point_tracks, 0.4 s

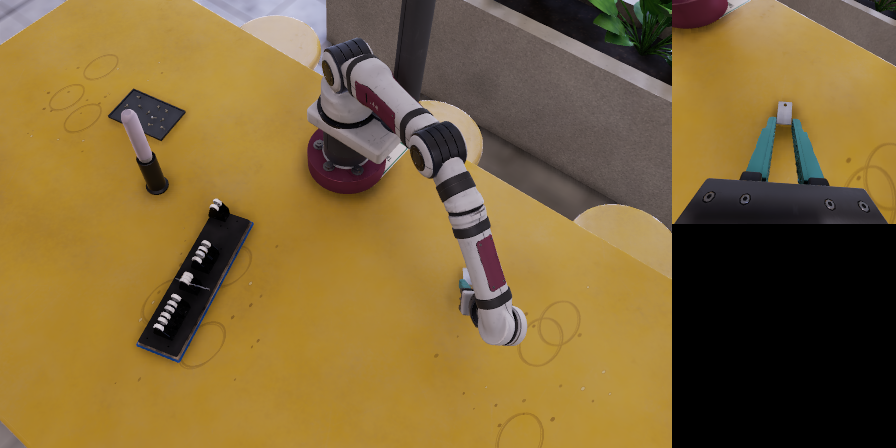R 257 116 1196, 2 -15 99, 100 6 -2, 22. Camera 1875, 0 -52 -85
0: (484.2, 301.9, 1.078)
1: (459.7, 283.9, 1.197)
2: (482.2, 285.2, 1.196)

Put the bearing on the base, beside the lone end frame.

0: (470.0, 293.7, 1.040)
1: (436.9, 275.8, 1.155)
2: (456.1, 282.5, 1.161)
